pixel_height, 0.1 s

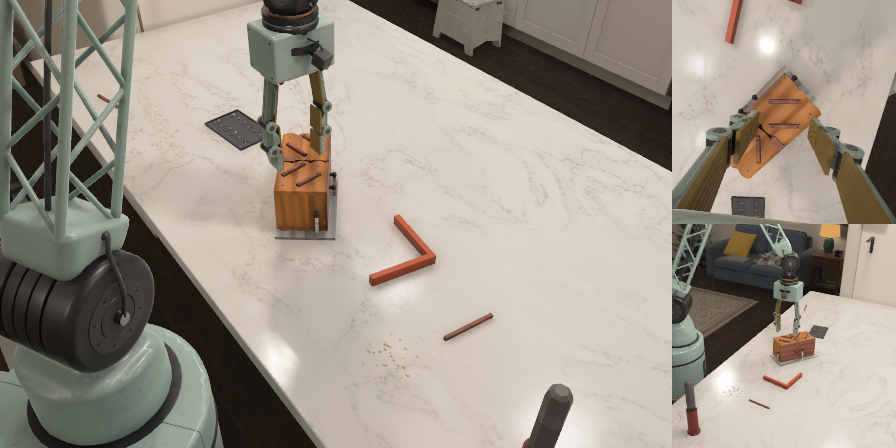R -72 660 985, 0 100 1, -81 0 -59, 77. Base. Camera 822, 0 65 76, 100 0 0

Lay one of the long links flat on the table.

R305148171500527500506 B500500500
